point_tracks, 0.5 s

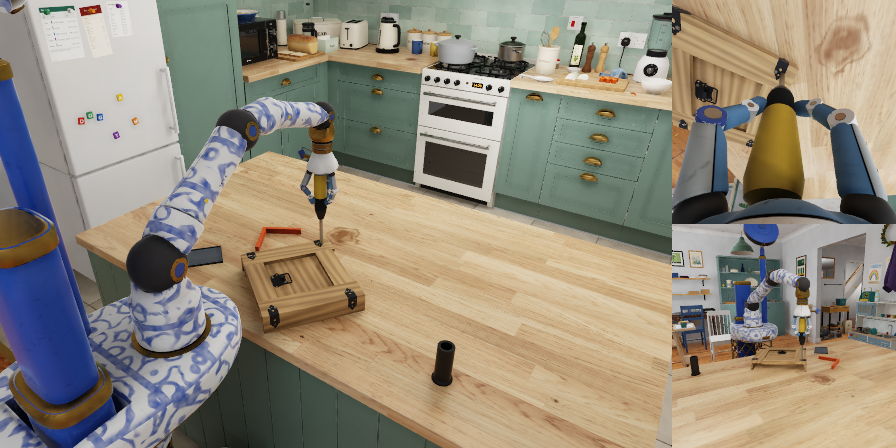R -38 -75 1474, 0 88 47, 97 -12 21, 28, tips 0 -30 146, 17 10 146, -14 9 146. Base. Camera 868, 0 -87 -49
0: (321.4, 159.4, 1.417)
1: (314.0, 198.5, 1.469)
2: (330.0, 196.8, 1.479)
3: (0.000, -0.030, 0.146)
4: (0.017, 0.010, 0.146)
5: (-0.014, 0.009, 0.146)
base: (0.000, 0.000, 0.000)

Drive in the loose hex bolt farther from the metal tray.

0: (321.5, 160.7, 1.418)
1: (316.5, 199.4, 1.471)
2: (327.6, 198.2, 1.478)
3: (0.000, 0.003, 0.130)
4: (-0.016, -0.015, 0.117)
5: (0.016, -0.014, 0.119)
